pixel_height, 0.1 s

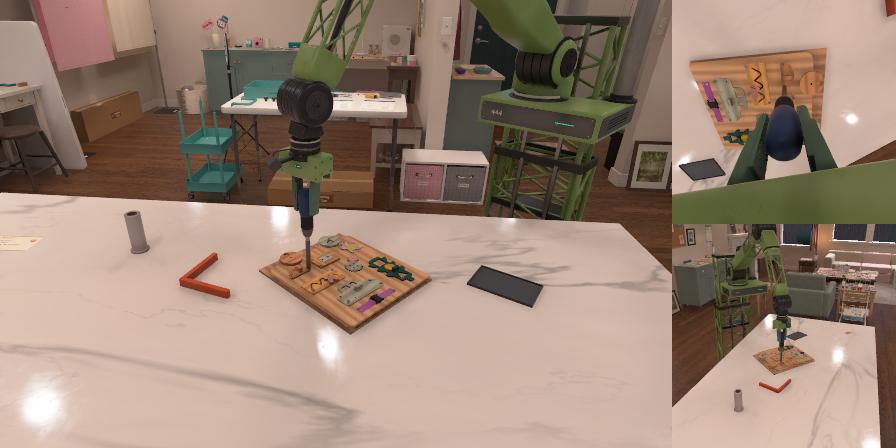R -65 420 881, -1 100 -2, -80 0 59, 34. Base. Camera 593, 0 45 89, 100 0 0

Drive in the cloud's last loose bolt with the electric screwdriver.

R304205187501500500490
